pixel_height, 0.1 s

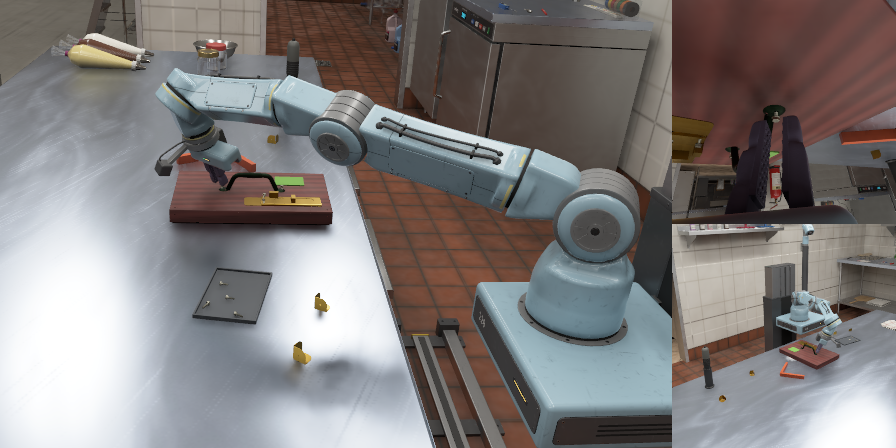R -204 527 1297, 25 92 31, -78 0 62, 11. Base. Camera 586, 3 43 90, 100 -7 0

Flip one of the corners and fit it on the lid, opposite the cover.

R216167077500499500500
